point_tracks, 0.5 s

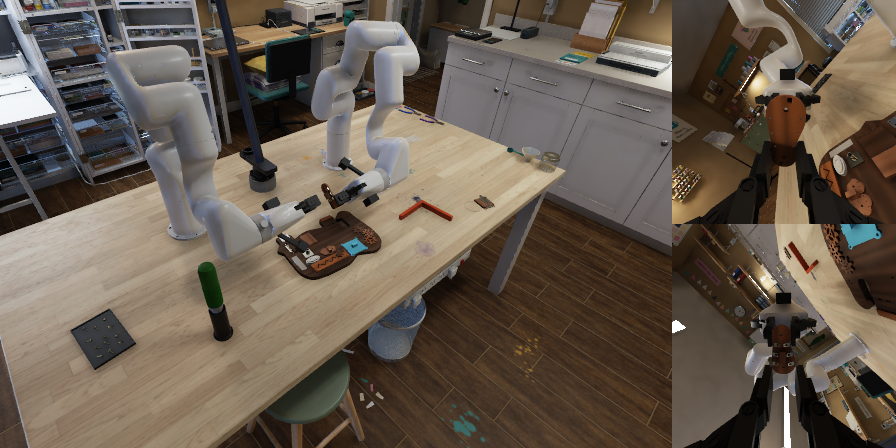R -74 -53 1067, 75 -41 52, -44 28 85, 24. L 11 -71 1114, -73 40 -55, -46 32 83, 25. Camera 826, 2 -78 -63
0: (272.1, 221.4, 1.004)
1: (311.3, 201.2, 1.048)
2: (305.2, 206.4, 1.085)
10: (367.3, 184.4, 1.180)
11: (335.3, 201.3, 1.133)
12: (342.5, 195.6, 1.095)

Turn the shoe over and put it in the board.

0: (278.9, 217.8, 1.015)
1: (317.5, 198.0, 1.059)
2: (311.2, 203.2, 1.096)
10: (367.4, 184.3, 1.181)
11: (336.2, 200.6, 1.128)
12: (341.6, 196.3, 1.100)
